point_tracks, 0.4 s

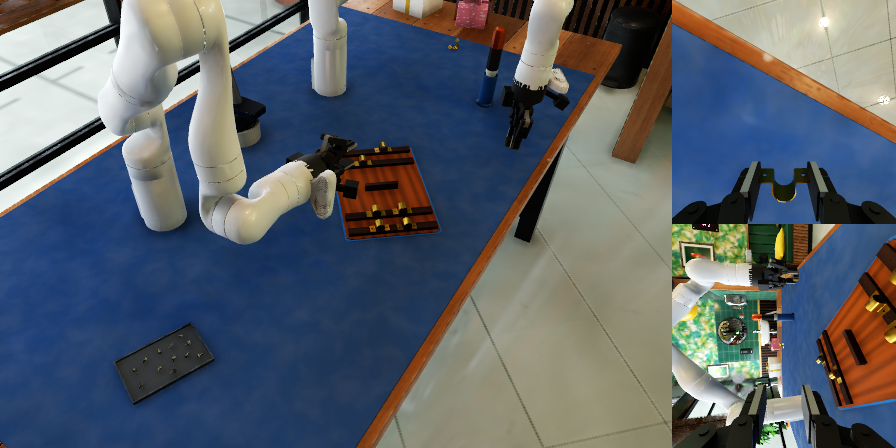R 18 -134 1097, 58 -40 71, -12 82 56, 32. L 432 -213 1349, -5 77 64, -10 63 -77, 41. Camera 1617, 0 -72 -70
0: (306.8, 175.6, 1.011)
1: (345.9, 143.1, 1.082)
2: (342.5, 166.5, 1.111)
10: (527.3, 89.1, 1.272)
11: (515.8, 141.4, 1.325)
12: (512.0, 128.4, 1.372)

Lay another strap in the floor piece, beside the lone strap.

0: (340.2, 135.3, 1.037)
1: (372.1, 122.7, 1.132)
2: (364.5, 146.9, 1.148)
10: (497.8, 79.5, 1.254)
11: (488.1, 133.9, 1.295)
12: (478.1, 124.2, 1.340)
